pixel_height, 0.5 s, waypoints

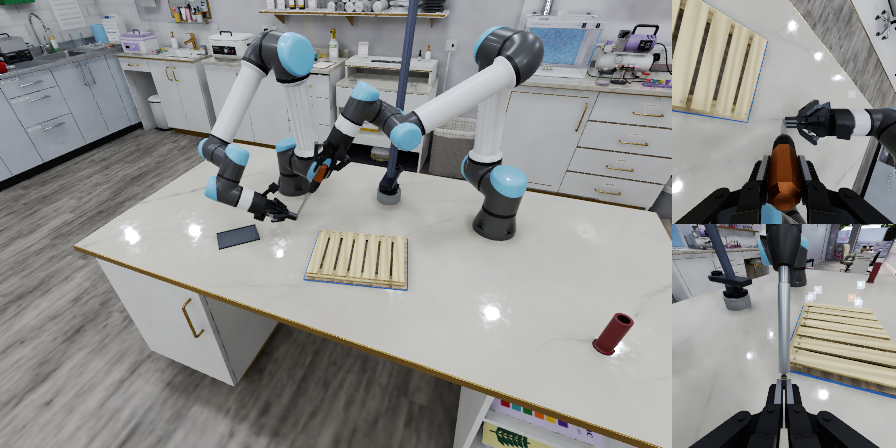R -180 714 1005, 86 49 10, 12 0 -99, 2. L -57 544 1021, -50 86 -8, -86 -50 -10, 29. Camera 805, -2 60 80, 100 3 0

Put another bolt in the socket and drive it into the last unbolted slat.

R290213097500500499498 L322169262500500500481
